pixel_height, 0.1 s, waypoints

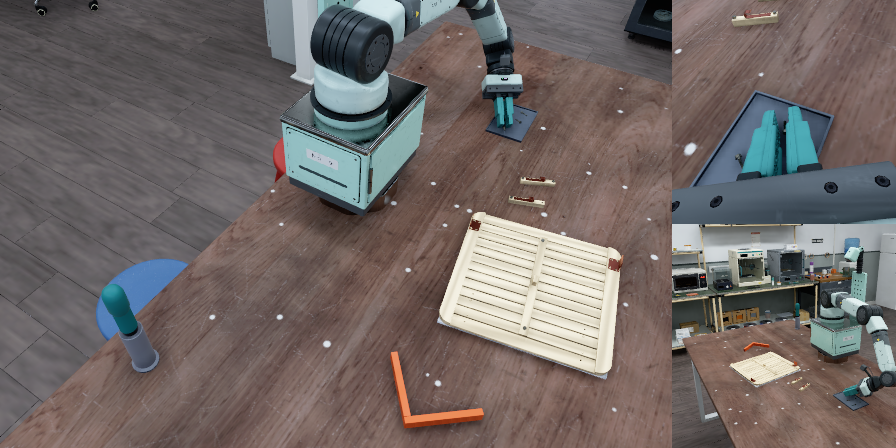R 440 882 1187, 2 54 -84, -100 0 -3, 12. Camera 903, 0 73 68, 100 0 0

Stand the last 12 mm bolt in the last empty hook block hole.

R504121021500501500497
